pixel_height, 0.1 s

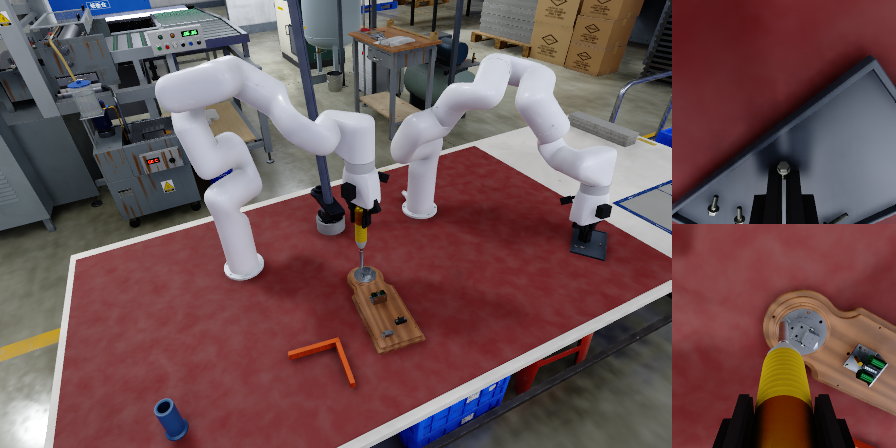R 30 641 886, -1 100 -1, 71 0 -70, 34. L 742 828 990, 6 99 -16, 95 -1 31, 2. Camera 858, -3 60 80, 100 6 0

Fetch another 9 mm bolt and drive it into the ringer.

R360215217500500500487 L584233032500500500498
